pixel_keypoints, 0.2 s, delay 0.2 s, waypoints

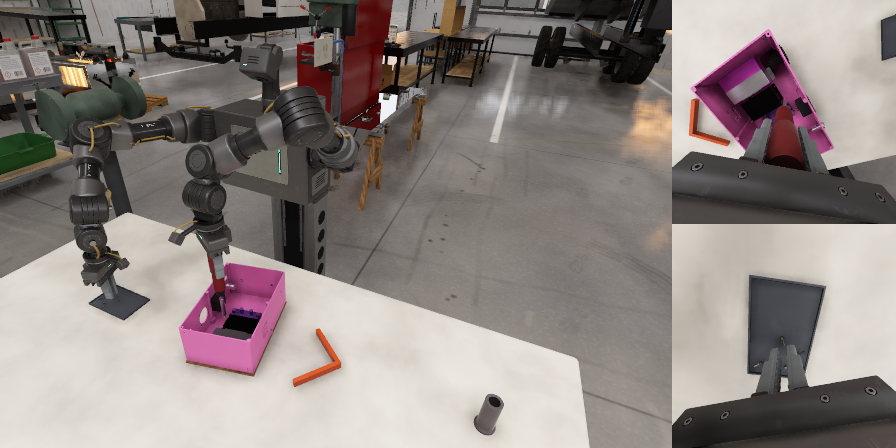R -678 207 1132, -4 85 53, -7 52 -85, 10. L -306 116 965, -3 86 52, -57 -44 70, 35. Base. Camera 838, 4 -85 -53

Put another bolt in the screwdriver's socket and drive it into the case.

R265555501280595504272608498 L375508502379560497385573506 B500500499
